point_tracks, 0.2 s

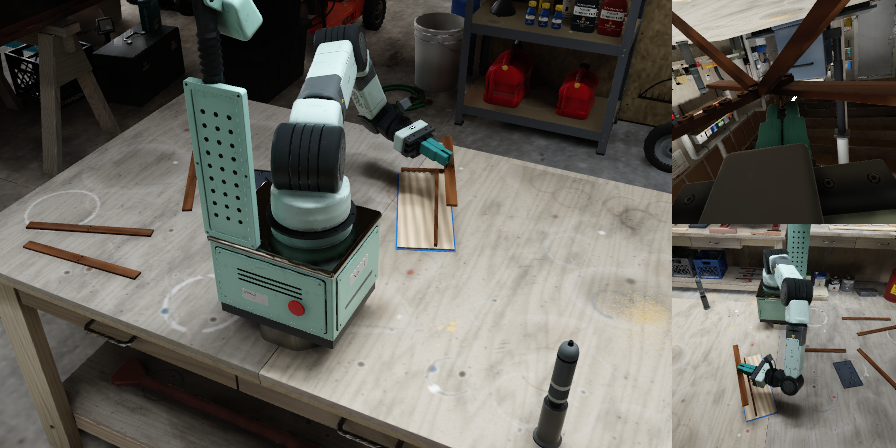R 256 -157 1681, 69 52 -50, 72 -42 55, 6. Camera 1003, -1 -81 -58
0: (406.0, 132.9, 1.741)
1: (440.3, 158.4, 1.674)
2: (447.3, 154.3, 1.689)

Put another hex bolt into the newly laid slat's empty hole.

0: (405.6, 133.5, 1.742)
1: (440.6, 158.6, 1.677)
2: (446.0, 155.4, 1.688)
